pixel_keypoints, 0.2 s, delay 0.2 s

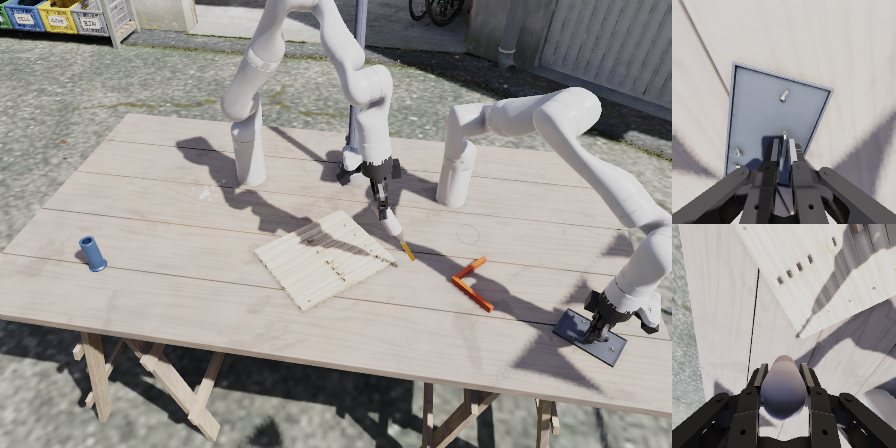R 112 -42 1210, 15 81 57, -6 -57 82, 35. L 608 261 1169, -8 70 71, -45 61 -65, 8. Camera 1017, 0 -73 -68

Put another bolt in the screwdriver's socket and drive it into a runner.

R539409499546480503543465496 L776622503751674501754657505
